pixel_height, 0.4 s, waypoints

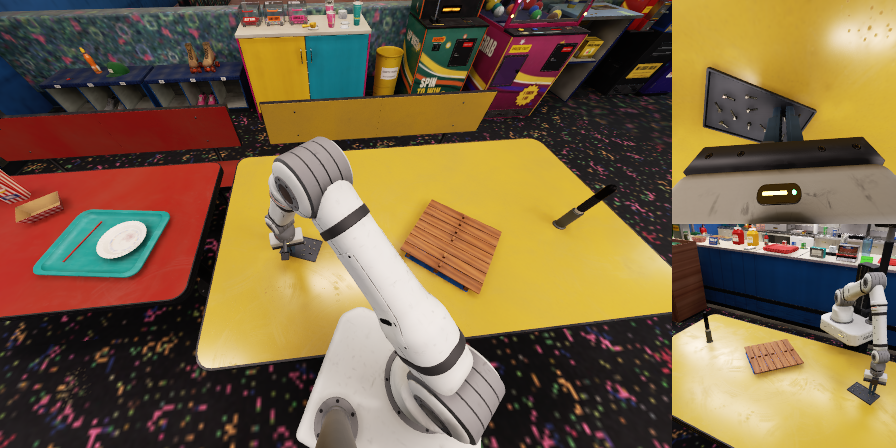R -175 770 420, -2 100 9, -97 0 -23, 6. Base. Head 22 55. Camera 785, 0 82 57, 100 0 0

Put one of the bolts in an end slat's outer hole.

R290246032500499499494 B500500500 E500500
